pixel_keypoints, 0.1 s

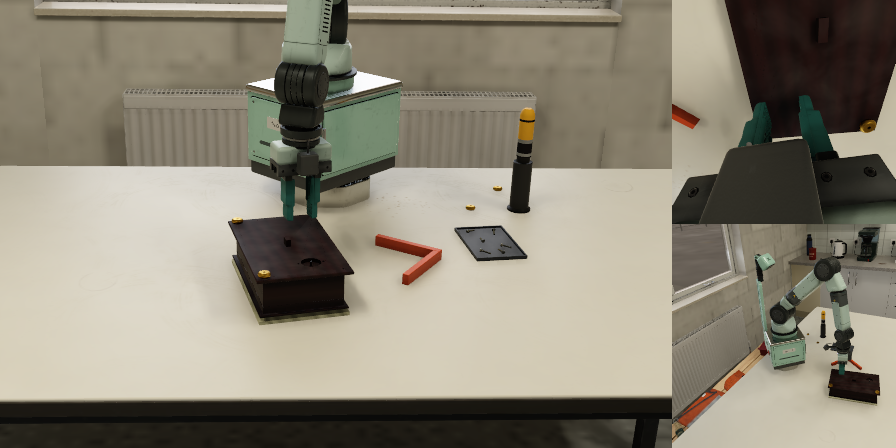R -62 -23 1654, -3 93 37, -93 11 -34, 32. Camera 710, 2 -93 -38

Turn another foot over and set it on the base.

R495376507509473506480477507
